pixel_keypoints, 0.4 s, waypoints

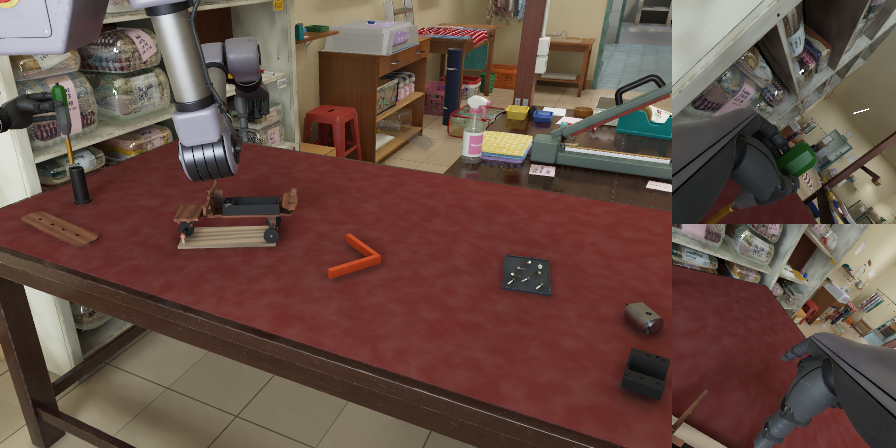R -217 -230 1400, 1 90 43, -5 -43 90, 70, tips 16 -11 123, 26 104 125, 5 44 74, -11 40 66, -27 38 59. L -731 -322 1496, 92 -17 35, 38 45 -81, 27, tips 15 -25 124, 22 -67 125, 5 -67 125, -13 -66 121, -31 -62 109. Base. Camera 1391, -1 -90 -43

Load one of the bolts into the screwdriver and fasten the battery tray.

R420313535423389542423377525t500518497i498486501m500500500r500500500l500500500 L176299485226296481227291474t505466487i498520493m500509497r500504499l500500500 B500500500
